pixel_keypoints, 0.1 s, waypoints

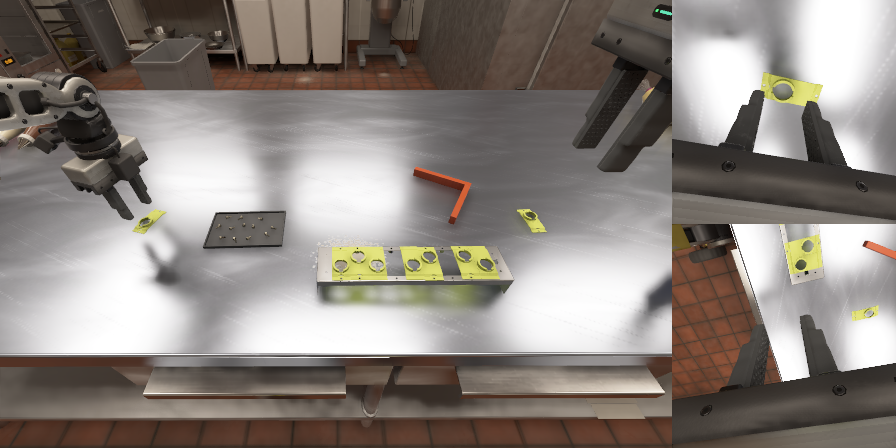R 256 -74 285, 0 71 71, -1 -71 71, 31. L -388 -36 575, 0 71 71, 29 -68 68, 37. Base. Head 0 45. Camera 431, 0 -71 -71

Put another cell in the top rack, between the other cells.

R866150503782406500747365501 L269398518312465511292490519 B500500500 E499496
